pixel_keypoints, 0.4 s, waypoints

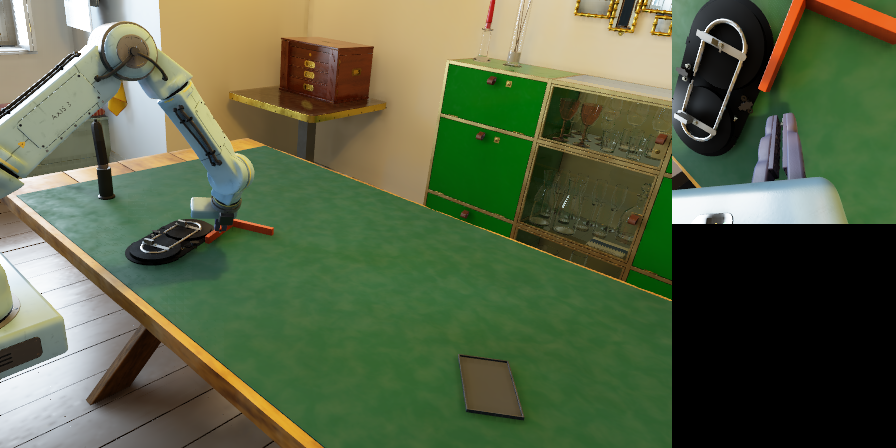R -282 5 1304, -27 59 76, 94 1 33, 4. Base. Camera 640, 8 -91 -42

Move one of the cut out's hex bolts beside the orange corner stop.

R401478482399510498406510494 B500500500
